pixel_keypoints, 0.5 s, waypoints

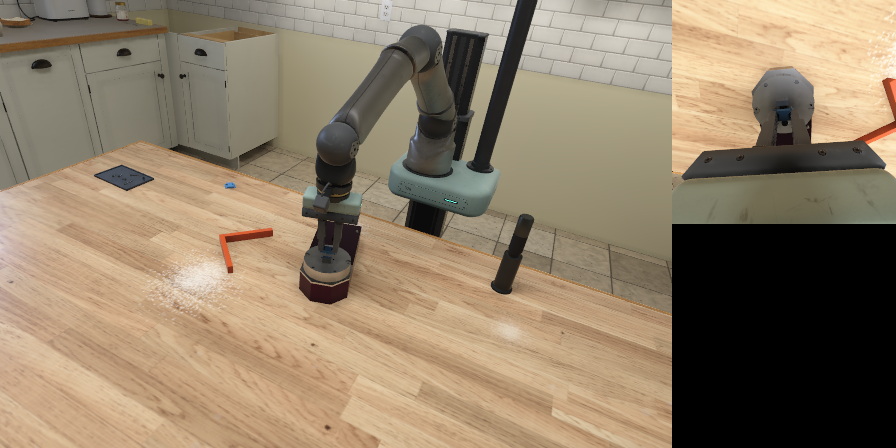R -15 44 885, -8 84 53, -98 -16 10, 19. Base. Camera 617, 8 -84 -53

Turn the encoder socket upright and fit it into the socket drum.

R496463507499539507485536506 B500500500
